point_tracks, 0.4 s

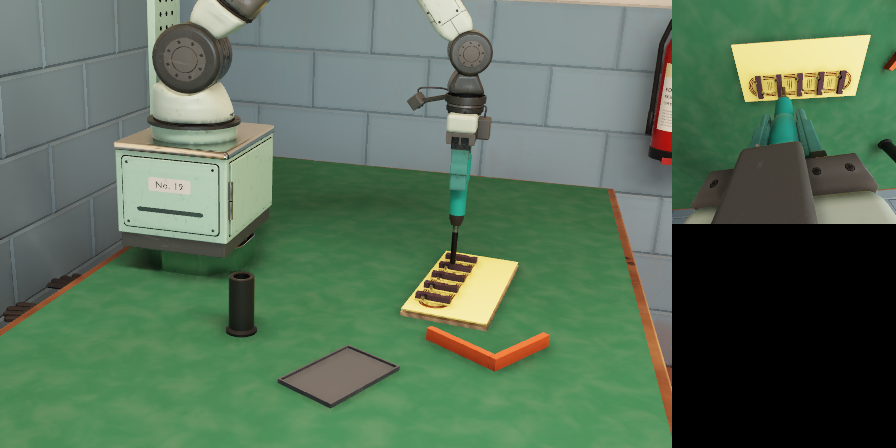R 217 -77 1464, -3 95 31, -24 29 -93, 34. Camera 552, 4 -95 -31
0: (463.6, 111.6, 1.427)
1: (459.7, 175.5, 1.489)
2: (456.6, 183.1, 1.439)

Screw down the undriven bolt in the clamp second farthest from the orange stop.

0: (461.7, 110.7, 1.428)
1: (456.9, 176.9, 1.475)
2: (455.7, 179.7, 1.456)
